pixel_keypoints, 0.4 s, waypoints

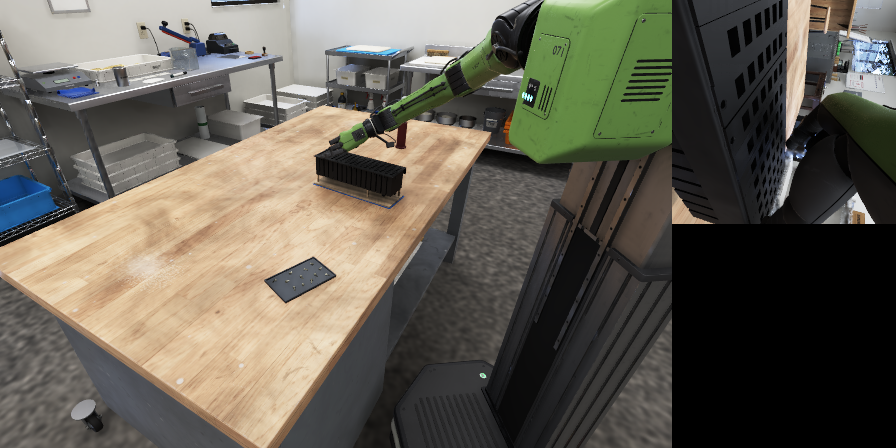R -11 -252 1298, -69 19 70, -58 44 -69, 56, tips 15 -1 125, 15 96 126, 6 44 72, -10 40 64. Base. Camera 606, 0 -84 -54

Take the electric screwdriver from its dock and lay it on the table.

R521362490504381496489392489t500490498i500508498m500500501r500500501 B500500500
